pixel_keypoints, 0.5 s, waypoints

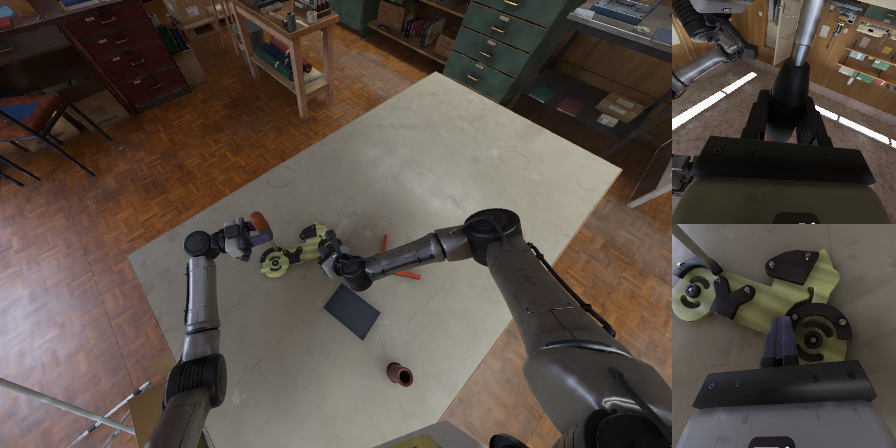R -41 95 751, -56 -22 79, 71 -62 33, 0. L -205 19 651, 96 -25 10, -27 -85 46, 35. Base. Head -16 62. Camera 738, 0 -47 -88

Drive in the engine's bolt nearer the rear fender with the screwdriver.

R508563510485548509491540513 L390524464433502453433512477 B500500500
